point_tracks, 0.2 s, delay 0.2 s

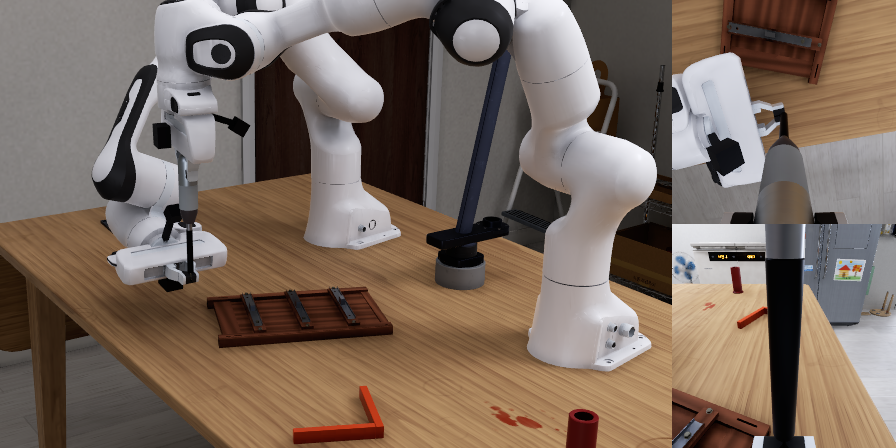R -258 92 1865, 55 42 -72, -82 16 -54, 1. L -249 -91 1797, 0 95 31, 40 29 -87, 32. Camera 774, 2 -95 -31
0: (157.1, 245.8, 1.952)
1: (192.5, 274.6, 1.871)
2: (181.4, 276.9, 1.860)
10: (183.6, 98.5, 1.759)
11: (191.1, 172.8, 1.774)
12: (182.6, 165.2, 1.820)

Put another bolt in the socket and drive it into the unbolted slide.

0: (157.0, 245.6, 1.951)
1: (192.0, 274.6, 1.871)
2: (181.7, 276.8, 1.860)
10: (183.0, 98.0, 1.758)
11: (189.4, 169.7, 1.789)
12: (184.1, 167.0, 1.805)
